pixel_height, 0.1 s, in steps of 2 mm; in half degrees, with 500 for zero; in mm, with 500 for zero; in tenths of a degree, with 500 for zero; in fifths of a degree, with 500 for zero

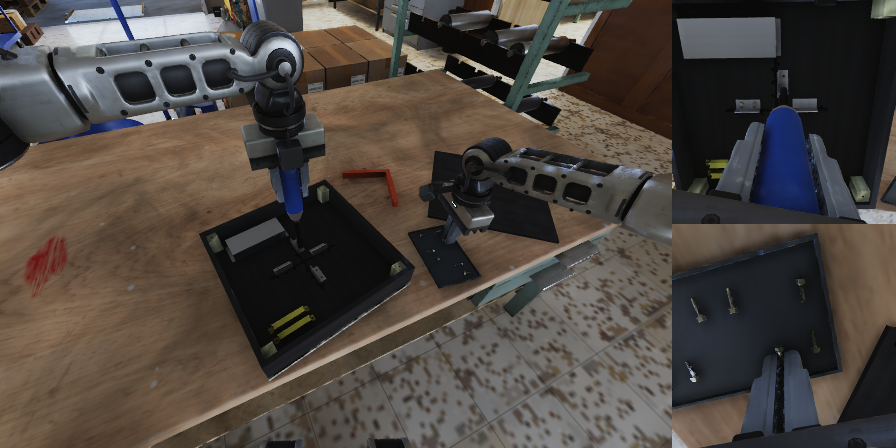R 256 493 403, 0 100 0, -23 0 97, 3. L -76 323 365, 0 100 0, 94 0 35, 31. Base. Head -1 48. Camera 1268, 0 75 67, 100 0 0

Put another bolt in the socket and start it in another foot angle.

R447236387500500500503 L291192469500500500469 B500500500
